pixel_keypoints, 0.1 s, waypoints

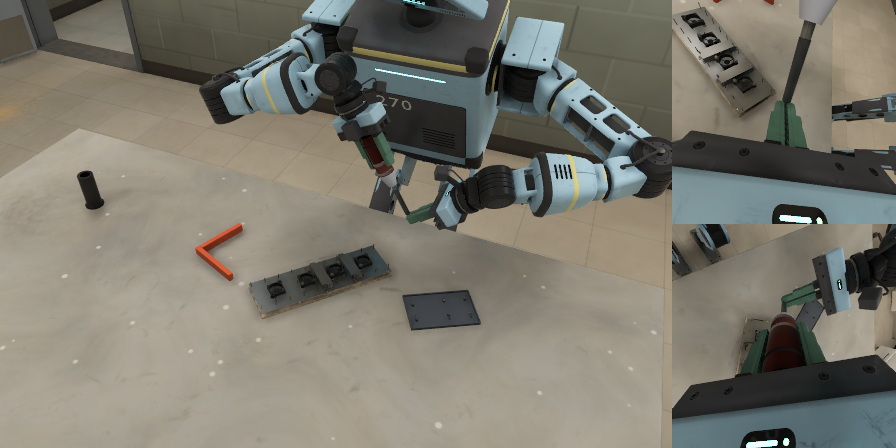R 96 -135 1218, 46 80 38, 70 -6 -71, 36. L 174 -16 1271, -71 28 65, 41 -59 70, 2. Base. Camera 921, 0 -77 -64

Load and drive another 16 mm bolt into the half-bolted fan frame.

R519333501536409499552404504 L621462499577483497575489501 B500500500
